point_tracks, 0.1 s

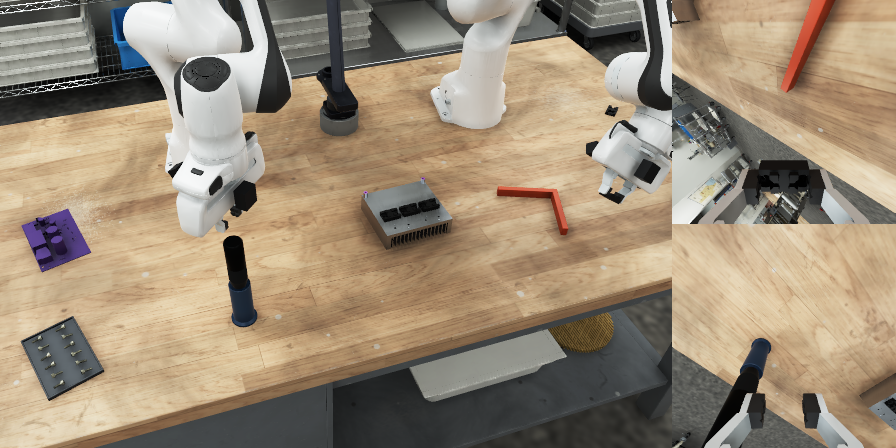R -186 -13 1088, 0 73 68, 45 -60 66, 31. L 557 -63 1255, -46 87 18, 77 28 57, 38. Camera 917, 0 -74 -68
0: (219.6, 160.5, 1.007)
1: (219.7, 224.6, 1.071)
2: (236.3, 207.1, 1.105)
10: (644.5, 138.1, 1.233)
11: (619.1, 195.9, 1.271)
12: (604.4, 187.0, 1.238)

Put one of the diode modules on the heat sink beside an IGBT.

0: (219.6, 160.4, 1.007)
1: (219.7, 224.6, 1.071)
2: (236.4, 207.1, 1.105)
10: (626.3, 134.7, 1.241)
11: (594.1, 186.6, 1.245)
12: (589.6, 181.4, 1.234)
